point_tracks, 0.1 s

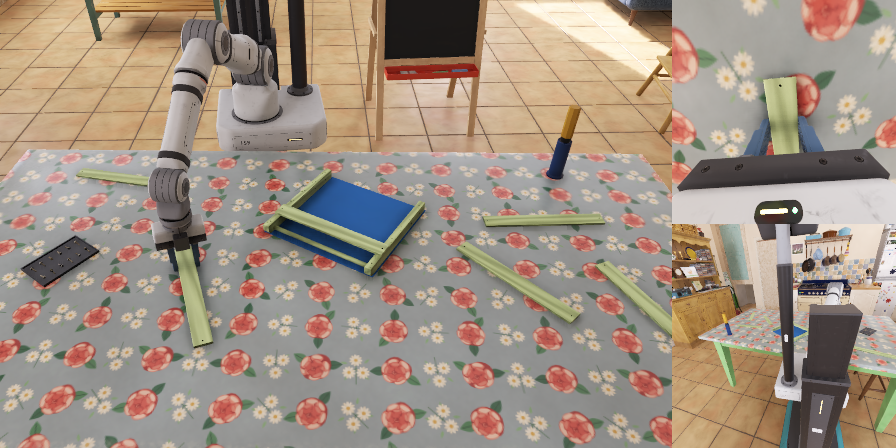R -354 92 1296, -1 77 64, 94 -21 27, 39. Base. Camera 1672, 0 -77 -64
0: (176.4, 222.7, 1.220)
1: (172.4, 264.7, 1.288)
2: (197.8, 259.1, 1.304)
base: (0.000, 0.000, 0.000)

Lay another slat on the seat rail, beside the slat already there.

0: (176.2, 220.1, 1.215)
1: (175.5, 261.7, 1.285)
2: (194.4, 257.5, 1.297)
